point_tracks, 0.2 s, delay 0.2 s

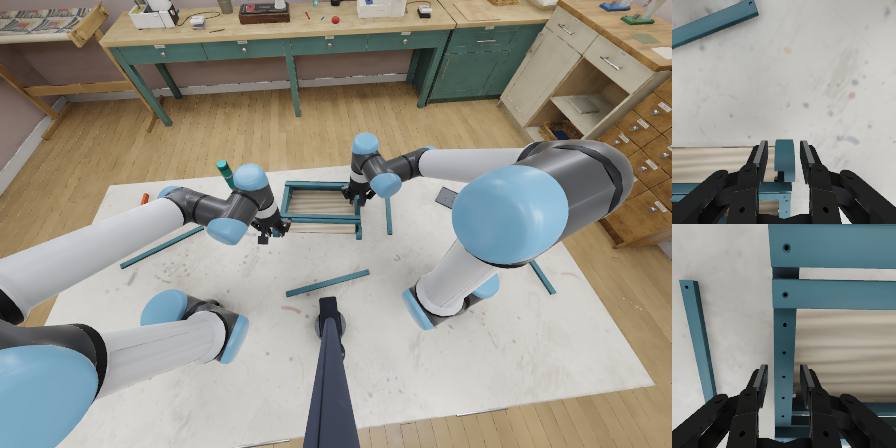R 86 -94 925, 0 49 87, -100 -1 1, 36. L -210 27 810, -1 50 87, -100 -4 1, 36. Camera 847, 0 -50 -87
0: (359.5, 179.2, 0.820)
1: (363.9, 199.3, 0.924)
2: (349.6, 199.1, 0.925)
10: (265.6, 212.1, 0.706)
11: (266.1, 230.6, 0.810)
12: (282.3, 231.2, 0.810)

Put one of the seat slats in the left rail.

0: (362.5, 173.0, 0.793)
1: (366.4, 194.6, 0.897)
2: (351.7, 193.8, 0.898)
10: (265.6, 212.0, 0.706)
11: (266.1, 230.5, 0.810)
12: (282.3, 231.2, 0.810)
